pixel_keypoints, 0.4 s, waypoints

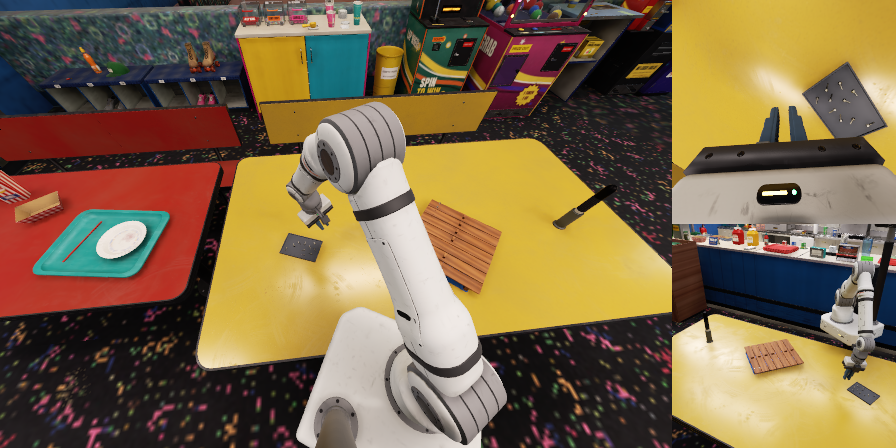R -46 3 835, 24 49 84, -74 65 -17, 13. Base. Head 22 55. Camera 785, 0 -57 -82

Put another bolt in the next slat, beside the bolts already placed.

R450494510459516513450522510 B500500500 E500500
